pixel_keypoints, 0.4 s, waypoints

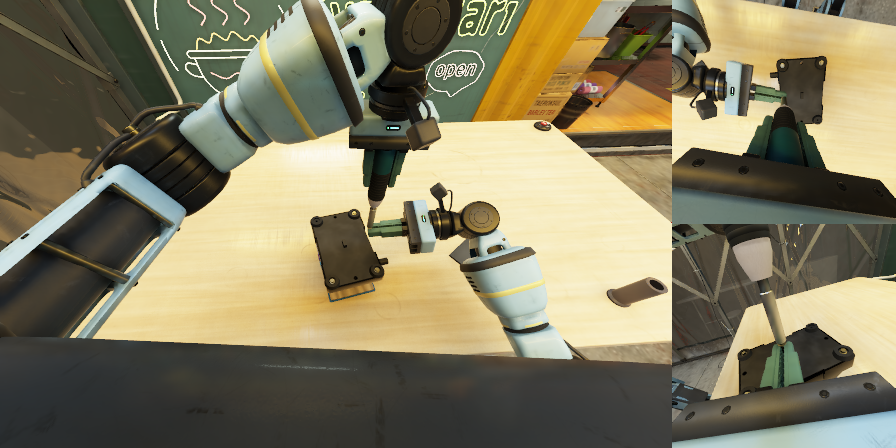R 84 13 505, -98 9 19, 4 -80 60, 4. L 74 -78 386, 0 60 80, -100 -3 2, 31. Base. Camera 580, 0 -60 -80

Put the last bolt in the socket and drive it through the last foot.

R592500499536512501535502493 L556329507536432504548433506 B500500500
